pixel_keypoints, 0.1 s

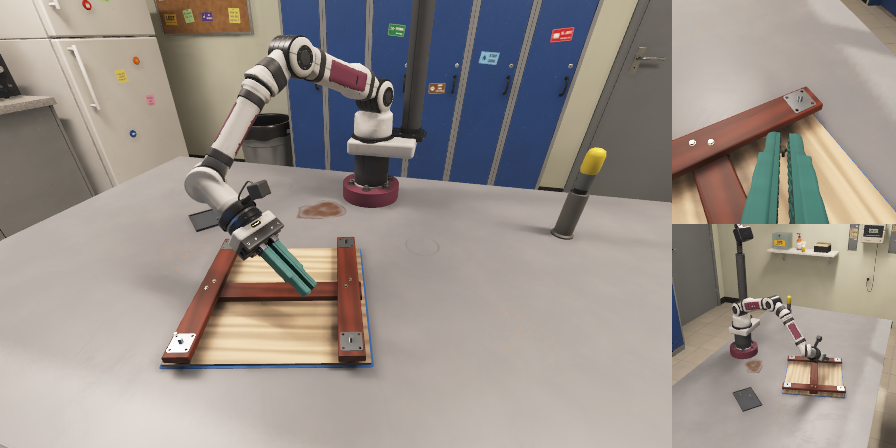R -49 101 509, 70 71 -9, -56 47 -69, 6. Camera 434, -2 -85 -52

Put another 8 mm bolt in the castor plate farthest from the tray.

R427536479484605463476618470
